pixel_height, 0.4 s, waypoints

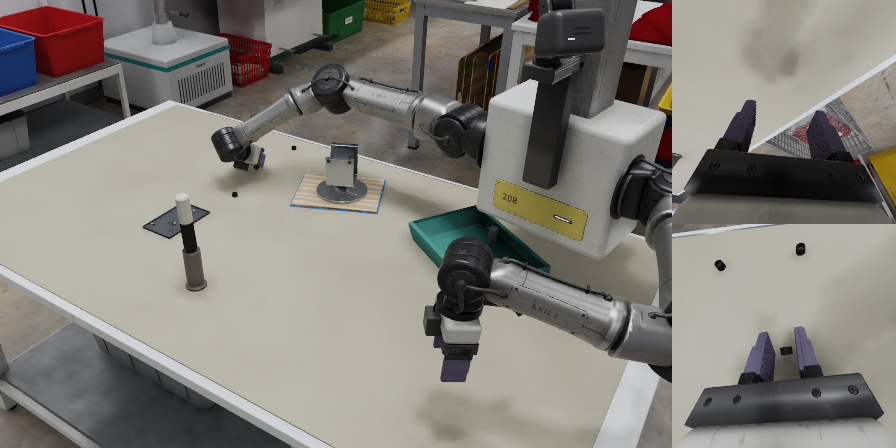R -240 866 1729, 32 61 73, 92 0 -40, 28. L 176 733 763, -5 100 0, 2 0 -100, 64. Base. Camera 899, 0 53 85, 100 1 0

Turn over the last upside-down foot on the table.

R256160026500500500499 L449356166
